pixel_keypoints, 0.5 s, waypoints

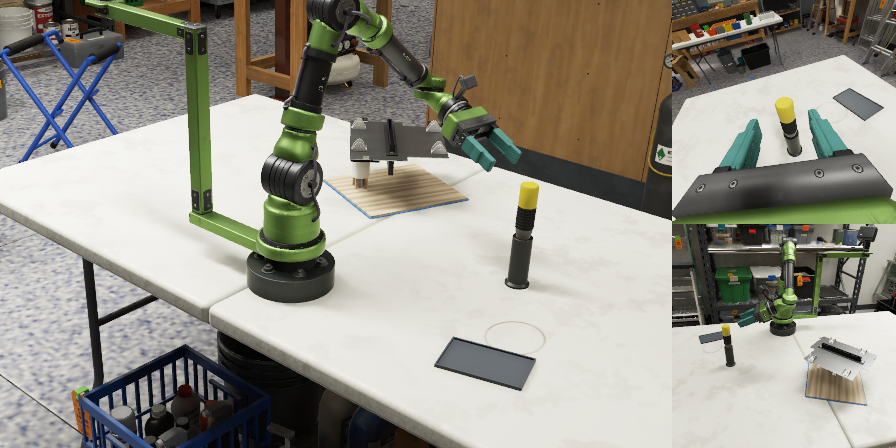R 313 -124 1731, 57 68 -46, -77 25 -59, 64. Camera 1618, 3 -90 -43

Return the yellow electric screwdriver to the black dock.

done
